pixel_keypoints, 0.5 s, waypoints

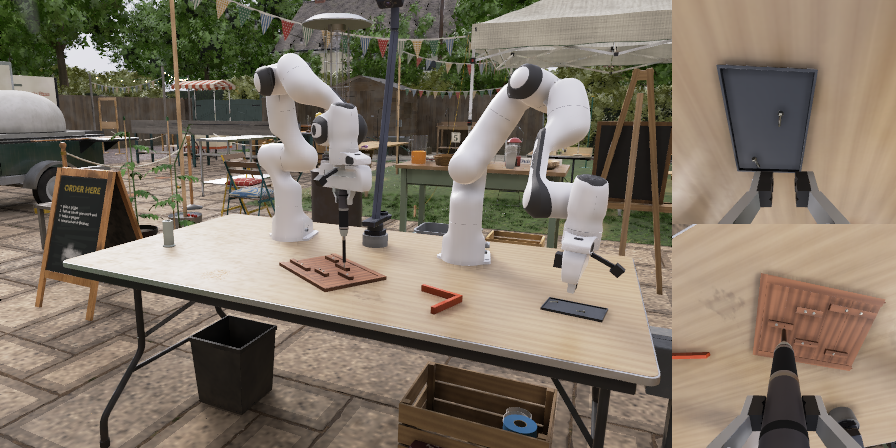R 24 -73 1552, 0 98 20, -67 -15 73, 30. L 613 161 1324, -6 97 24, -54 18 -82, 18. Camera 511, 0 -98 -21

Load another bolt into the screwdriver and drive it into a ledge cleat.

R507404500509463507504461493 L746537501739607499743601497
